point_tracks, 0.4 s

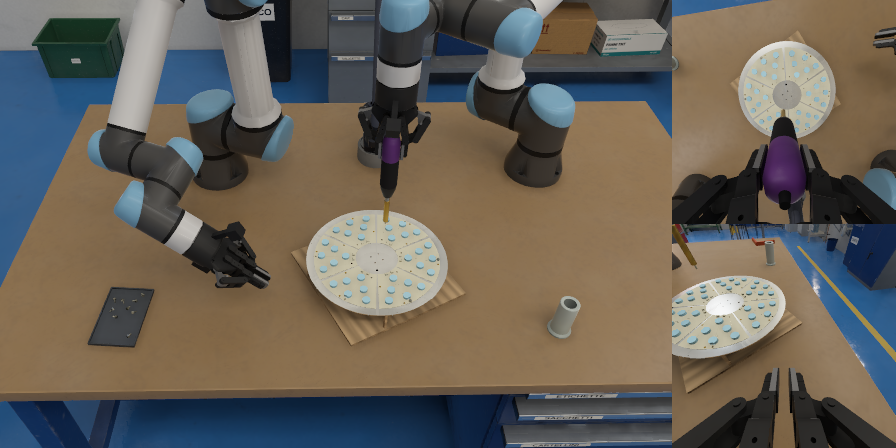R -157 104 1191, 79 52 33, -17 70 -69, 10. L 106 -148 1144, -1 72 69, -99 -9 8, 35. Camera 1034, 0 -71 -70
0: (204.4, 244.8, 1.151)
1: (258.2, 269.9, 1.202)
2: (254.2, 281.3, 1.181)
10: (395.6, 90.9, 1.061)
11: (376.2, 144.5, 1.146)
12: (404.9, 146.9, 1.142)

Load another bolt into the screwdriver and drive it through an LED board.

0: (184.9, 229.3, 1.172)
1: (223.2, 274.1, 1.214)
2: (212.4, 283.1, 1.197)
10: (416.0, 90.1, 1.136)
11: (398.7, 140.4, 1.222)
12: (420.9, 142.2, 1.218)
